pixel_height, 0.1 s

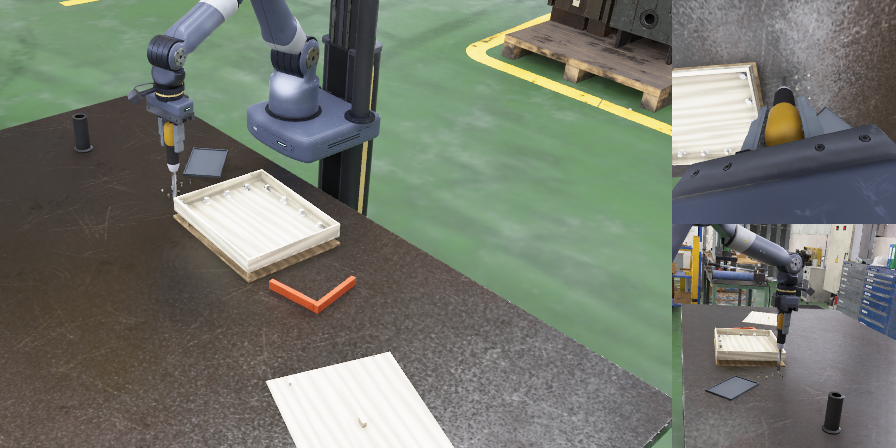R -336 900 1737, 0 100 1, -79 -1 62, 36. Base. Camera 1062, 3 54 84, 100 -5 0

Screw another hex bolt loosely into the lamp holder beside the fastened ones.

R171142163500500500464 B500500500
